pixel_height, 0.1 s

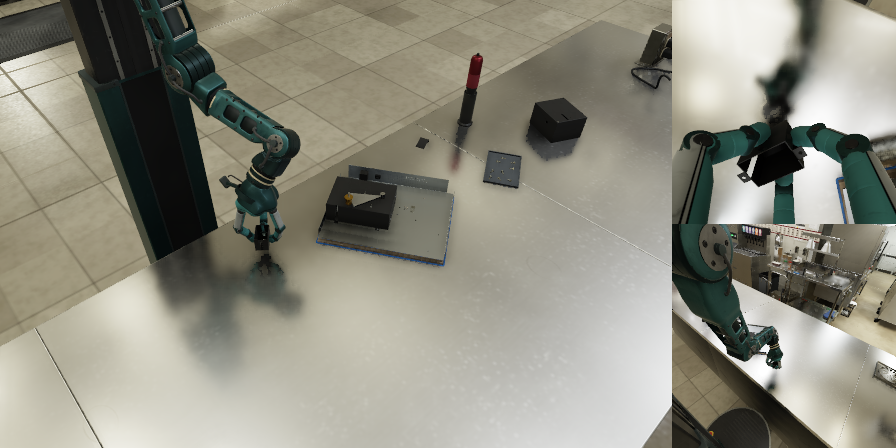R -178 879 881, 0 100 -1, 87 0 49, 27, tips 0 -23 152, 13 8 151, -22 13 151. Base. Camera 932, 0 69 72, 100 0 0

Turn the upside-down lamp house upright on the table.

R261230058500500500485t500514494i484491491m517490492 B500500500
